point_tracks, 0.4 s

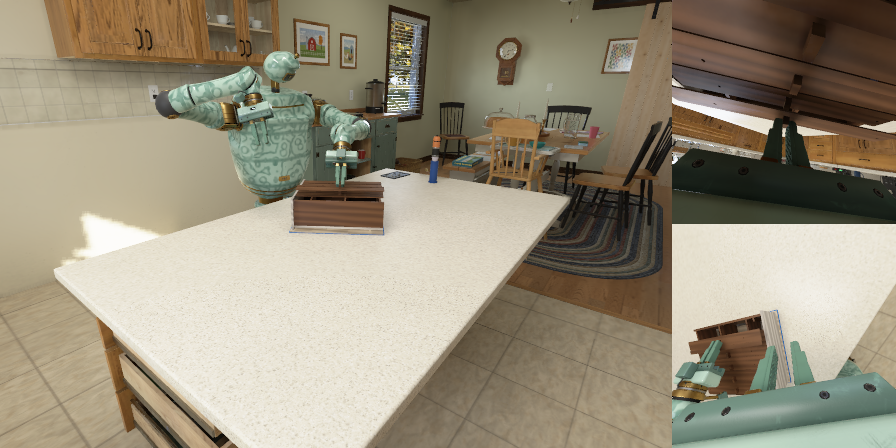R -254 -285 1291, 21 98 4, -97 21 12, 20. L 15 -143 1307, -5 91 -41, 100 3 -7, 7. Base. Camera 1240, 0 -94 -35
0: (253.3, 105.5, 1.286)
1: (266.5, 138.7, 1.288)
2: (255.6, 141.4, 1.293)
10: (340.9, 153.2, 1.356)
11: (343.1, 182.0, 1.306)
12: (335.4, 181.8, 1.308)
base: (0.000, 0.000, 0.000)

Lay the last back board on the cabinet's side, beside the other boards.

0: (253.2, 105.5, 1.285)
1: (266.5, 138.7, 1.288)
2: (255.6, 141.4, 1.293)
10: (340.9, 155.2, 1.344)
11: (342.1, 184.3, 1.294)
12: (336.3, 184.1, 1.295)
